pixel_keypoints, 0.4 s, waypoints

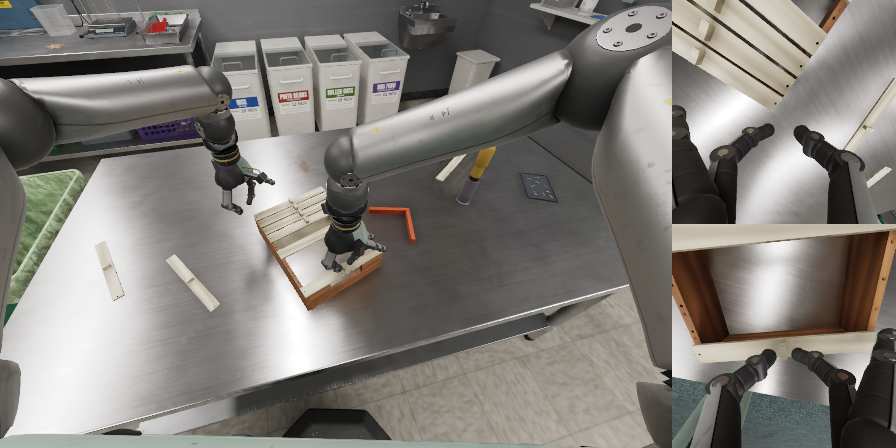R 20 94 633, 1 66 75, 83 -42 36, 17, tips 0 -18 145, 23 100 132, 0 16 146, -23 100 131. L -251 -53 719, -1 67 75, -44 67 -60, 22, tips 0 20 145, 23 -102 129, 0 -19 146, -23 -102 130. Base. Camera 639, 0 -66 -75

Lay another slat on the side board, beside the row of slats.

R509494457499552461515540466t500498500i500502498m500503500r500502498 L395416500404476503412464496t500499500i500500500m500500500r500500500
